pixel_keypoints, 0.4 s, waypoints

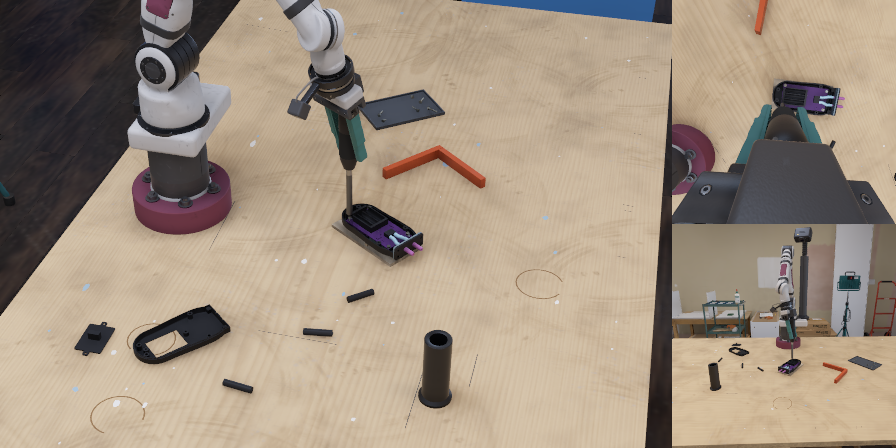R 25 -123 1810, 20 66 73, 69 44 -58, 32. Camera 1160, -1 -80 -60

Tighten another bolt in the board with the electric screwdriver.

R499307501509386495518393506
